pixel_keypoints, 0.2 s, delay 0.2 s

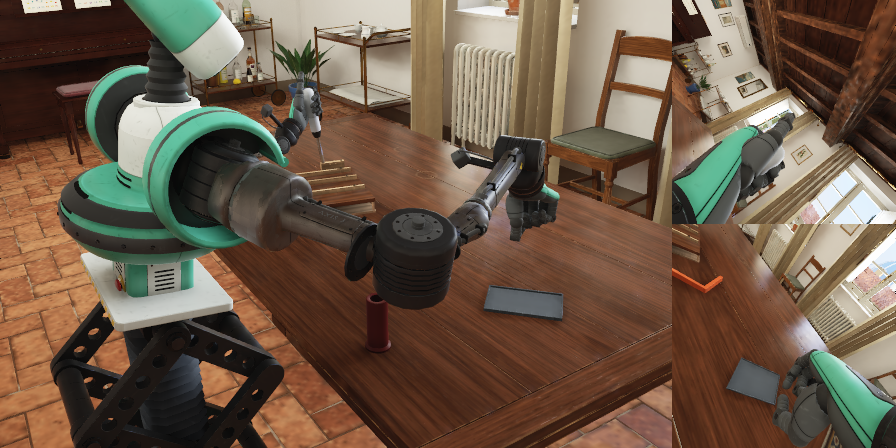R 331 26 1173, 5 91 42, 50 -38 77, 2, tips 18 35 106, 18 59 108, 7 44 75, -10 40 66, -21 39 60. L -26 -369 1809, 87 -48 -2, 30 59 -75, 0, tips 69 -94 79, 21 -34 76, 5 -28 64, -11 -26 60, -26 -30 66. Base. Camera 706, -4 -91 -41

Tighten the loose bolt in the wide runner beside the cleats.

R687426499680524498685515501t500499500i500500500m500500500r499500500l501500499 L418332494458306501456301501t495498502i500500495m500497495r500498495l500498496 B500500500
